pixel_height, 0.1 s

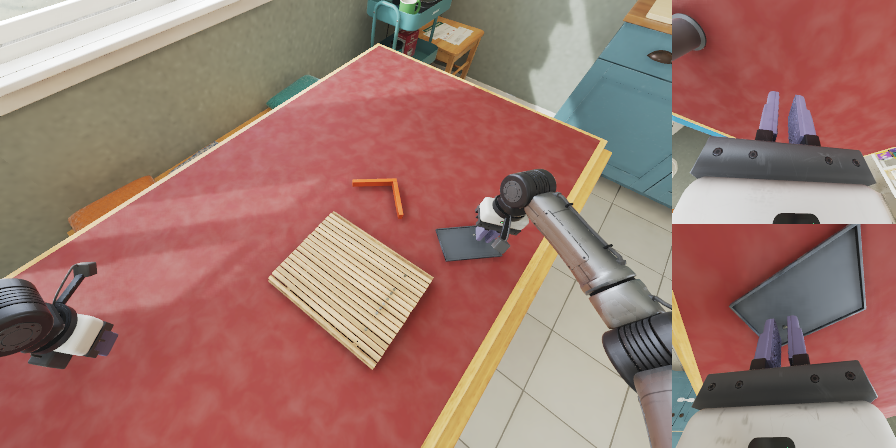R 377 636 375, -8 100 -3, -97 -7 24, 12. L -421 550 99, 0 100 0, 99 0 -15, 16. Base. Head 0 58. Camera 679, 0 84 54, 100 0 0

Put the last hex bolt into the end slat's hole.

R490229060501535519500 L099342129 B500500500 E499500
